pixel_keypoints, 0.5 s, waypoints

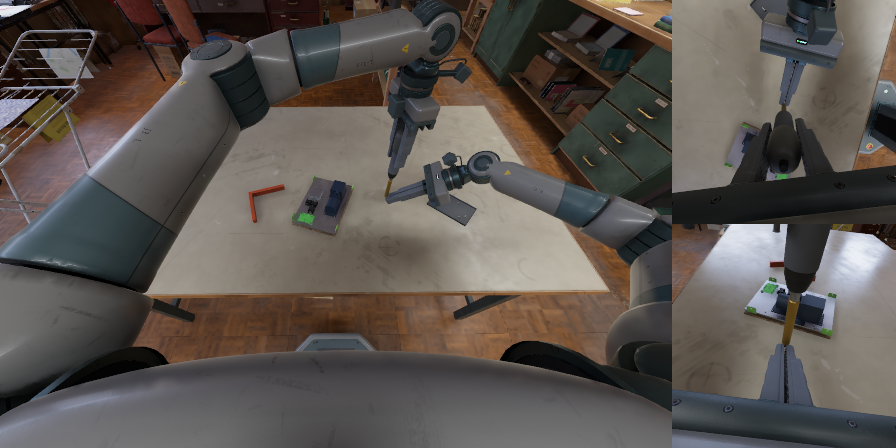R 173 -82 718, -81 25 53, 11 -82 56, 2. L 157 -173 582, 0 55 83, 27 80 -53, 34. Base. Head -1 56. Camera 646, 0 -55 -84

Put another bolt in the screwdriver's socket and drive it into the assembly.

R591442500553462504553459496 L571333500562408505556392496 B500500500 E499500
